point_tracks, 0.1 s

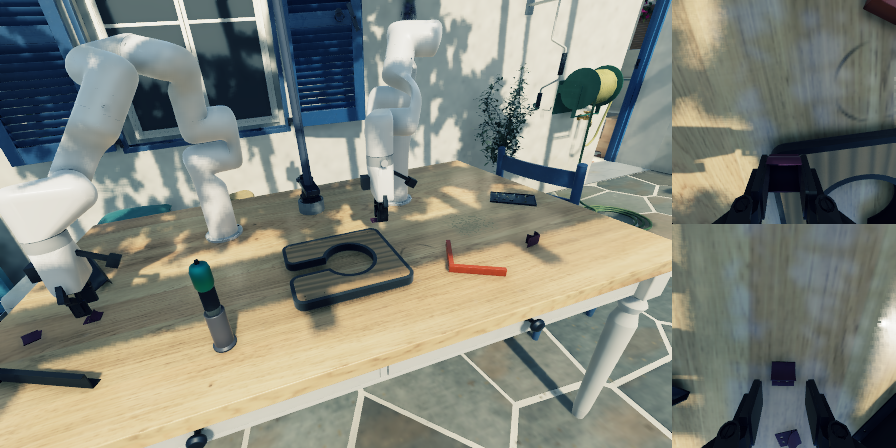R -587 179 700, 8 89 46, 38 40 -84, 43. L 137 -38 914, 9 88 46, 12 45 -88, 29. Camera 487, -8 -89 -46
0: (56.5, 256.7, 0.645)
1: (86.9, 291.8, 0.726)
2: (78.0, 308.4, 0.673)
10: (379.1, 172.6, 0.859)
11: (382.1, 213.9, 0.893)
12: (378.0, 207.3, 0.936)

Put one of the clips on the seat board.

0: (56.5, 256.8, 0.645)
1: (86.9, 291.8, 0.726)
2: (78.0, 308.5, 0.673)
10: (372.3, 179.1, 0.870)
11: (374.8, 217.5, 0.917)
12: (372.5, 214.8, 0.935)
